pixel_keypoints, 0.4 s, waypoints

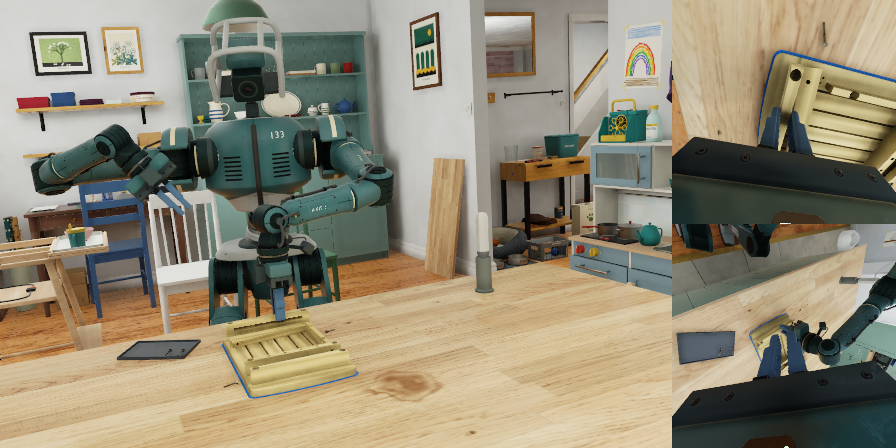R -348 -37 1359, 69 70 19, 67 -72 20, 10. L -124 195 1302, 7 98 17, 34 13 -93, 12. Base. Camera 447, -8 -98 -16

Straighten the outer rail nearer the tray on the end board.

R308418500 L437552500443634504442630496 B500500500
